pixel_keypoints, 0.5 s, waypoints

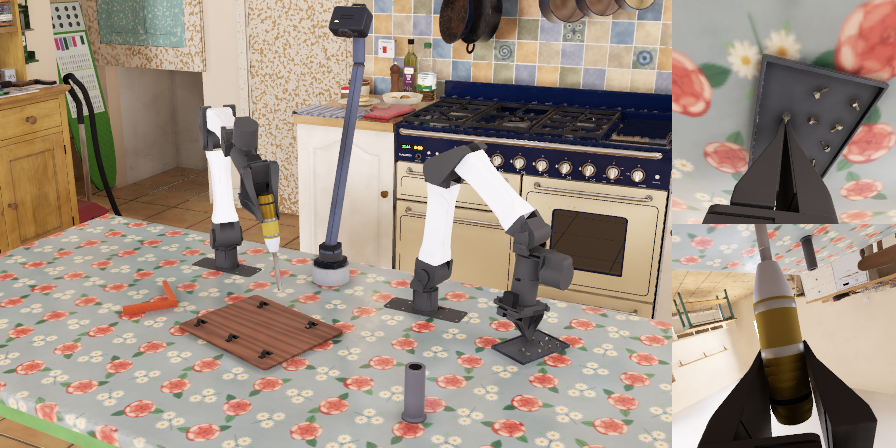R -149 -16 1816, 39 61 -69, 92 -20 35, 36. L 433 251 1831, -10 96 25, 57 26 -78, 1. Camera 1600, -1 -95 -32

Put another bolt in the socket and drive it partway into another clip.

R415442500423491501442485499 L701585498694662500688659497
